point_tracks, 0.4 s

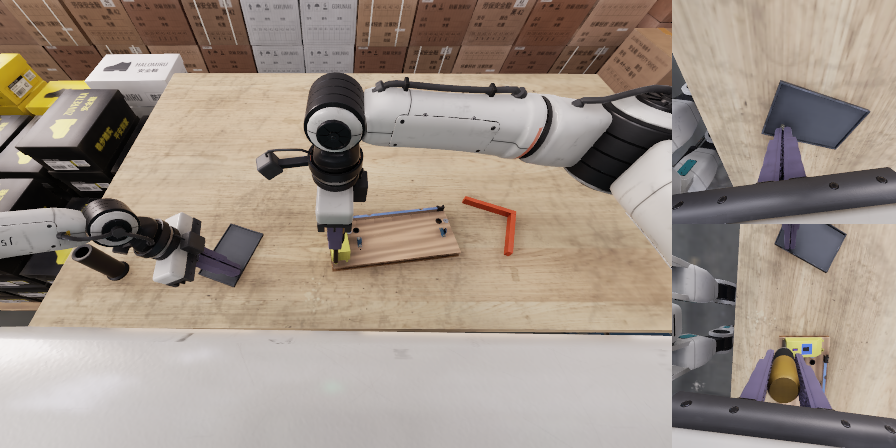R -1 18 499, 0 52 86, 2 -86 52, 34. L -239 106 613, 40 42 81, -15 -84 52, 2. Base. Camera 598, 0 -52 -85
0: (334.4, 193.6, 0.396)
1: (334.1, 245.3, 0.485)
2: (334.7, 220.3, 0.513)
10: (187.7, 251.5, 0.515)
11: (232.2, 264.4, 0.618)
12: (231.8, 273.2, 0.607)
base: (0.000, 0.000, 0.000)

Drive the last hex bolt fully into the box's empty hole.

0: (334.6, 192.7, 0.395)
1: (334.2, 242.4, 0.486)
2: (334.6, 221.9, 0.509)
10: (188.0, 251.4, 0.516)
11: (232.4, 264.3, 0.619)
12: (231.9, 273.4, 0.608)
base: (0.000, 0.000, -0.001)
